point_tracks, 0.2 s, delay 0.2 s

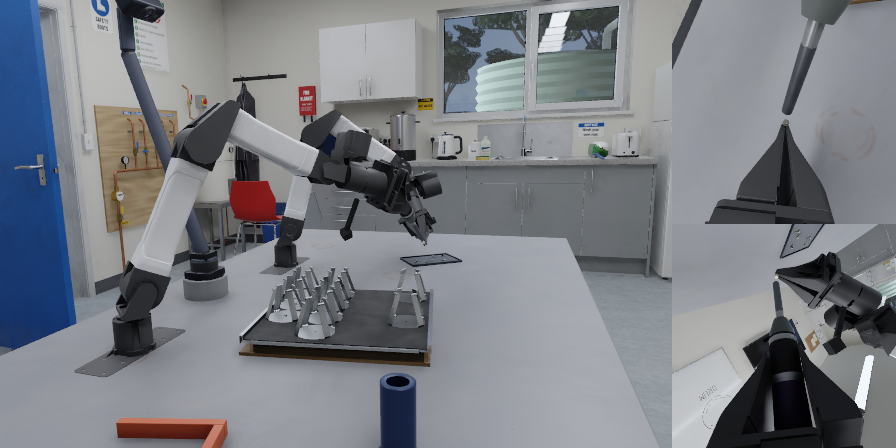R 149 -36 1160, 78 13 62, -54 -37 76, 33. L 223 44 1267, 25 83 -49, -88 41 23, 1. Camera 344, -3 -99 -16
0: (360.4, 199.4, 1.086)
1: (406.2, 211.7, 1.140)
2: (391.7, 203.9, 1.180)
10: (407.4, 201.7, 1.325)
11: (418.8, 241.8, 1.269)
12: (426.6, 238.4, 1.264)

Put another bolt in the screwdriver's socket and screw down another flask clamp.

0: (360.4, 199.4, 1.086)
1: (404.8, 211.0, 1.144)
2: (393.0, 204.6, 1.176)
10: (408.2, 199.4, 1.320)
11: (420.3, 239.3, 1.263)
12: (427.5, 236.1, 1.258)
